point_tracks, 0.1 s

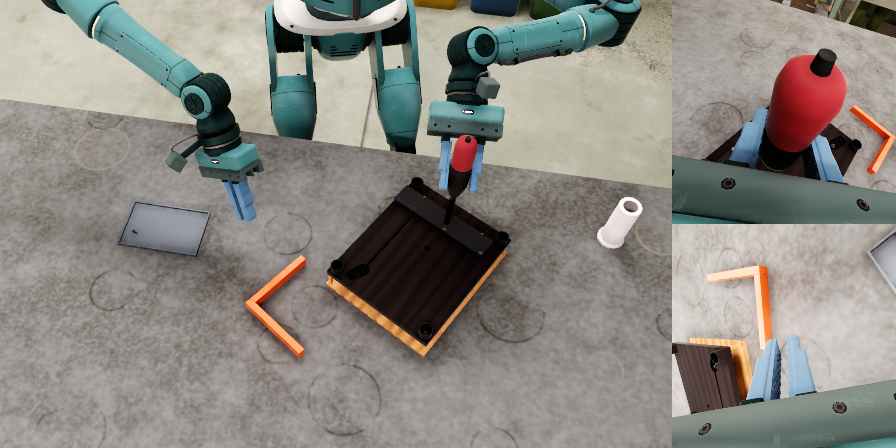R -154 -20 1163, 24 87 43, -73 -13 67, 8. L 189 -62 1052, -11 99 -2, -99 -11 6, 34. Base. Camera 1830, 0 -54 -84
0: (222.7, 146.8, 1.111)
1: (250.1, 212.4, 1.153)
2: (239.3, 210.5, 1.172)
10: (465.5, 105.4, 1.055)
11: (440.1, 180.7, 1.053)
12: (475.0, 184.2, 1.050)
base: (0.000, 0.000, 0.000)

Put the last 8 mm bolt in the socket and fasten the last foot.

0: (206.8, 149.8, 1.108)
1: (227.3, 216.3, 1.157)
2: (219.6, 210.7, 1.179)
10: (465.5, 104.9, 1.054)
11: (447.8, 181.0, 1.052)
12: (467.3, 183.0, 1.050)
